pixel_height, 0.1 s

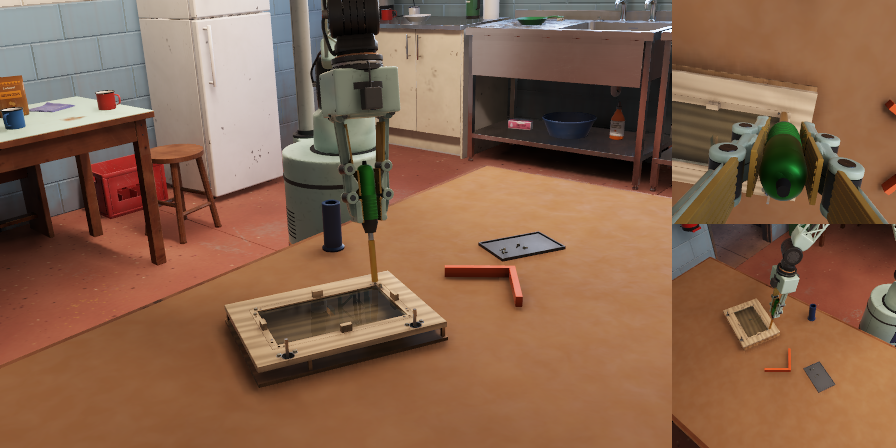R 36 409 1173, 3 97 -24, 93 6 36, 31. Base. Camera 574, -2 35 94, 100 5 0

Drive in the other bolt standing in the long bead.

R368207167507501500489
